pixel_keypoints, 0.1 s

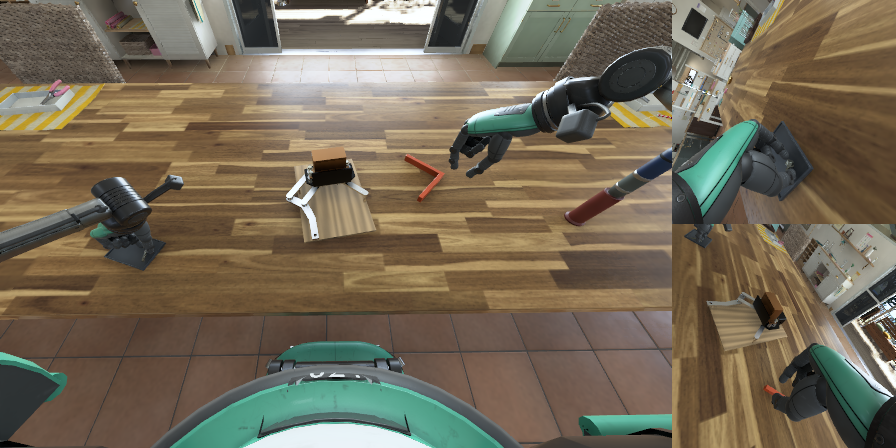R 257 -114 450, 0 55 84, -73 -57 37, 8, tips 15 30 124, 15 63 126, 6 43 74, -10 41 66, -21 39 60. L -467 54 546, -11 71 70, 91 36 -23, 7, tips 15 -31 124, 15 -63 125, 6 -44 74, -10 -40 66, -21 -39 60. Base. Head -1 49. Camera 507, 0 -54 -84

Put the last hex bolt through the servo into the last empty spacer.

R662328500633420497617409502t500500500i500500500m500500500r500500499l500500499 L281476501314536499304528502t500500500i500500500m500500500r500500500l500500500 B500500500
